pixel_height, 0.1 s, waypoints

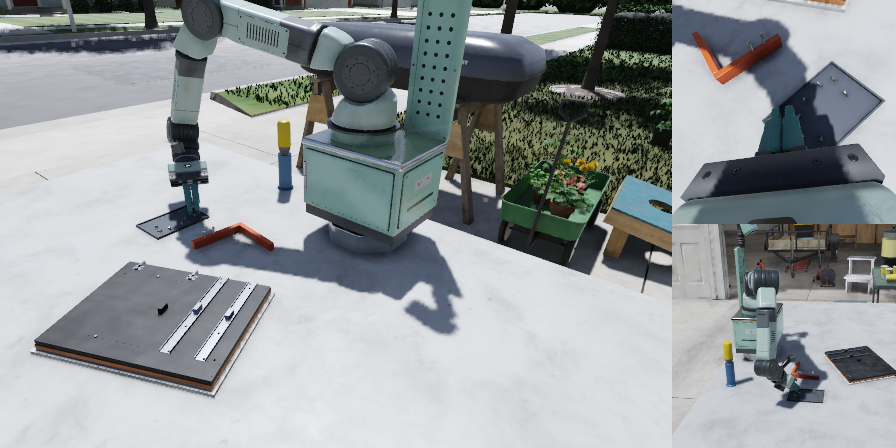R -348 499 966, 24 70 -67, -94 0 -33, 6. Camera 527, 1 48 88, 100 -3 0

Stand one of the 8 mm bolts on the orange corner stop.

R191199051500500500498
